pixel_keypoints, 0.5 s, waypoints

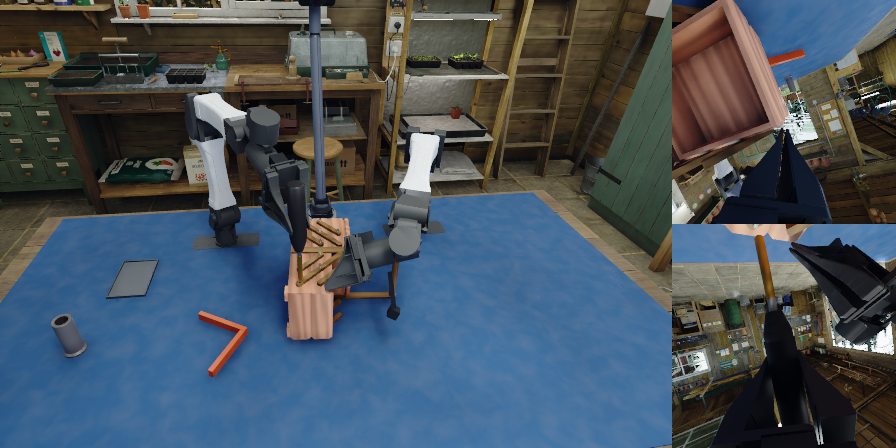R -74 5 786, 51 70 -50, 84 -29 46, 35. L -12 131 850, -96 25 13, -13 1 -99, 3. Camera 744, 2 -83 -55

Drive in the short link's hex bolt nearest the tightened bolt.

R435429490451492489472482484 L549571500493593496494589503
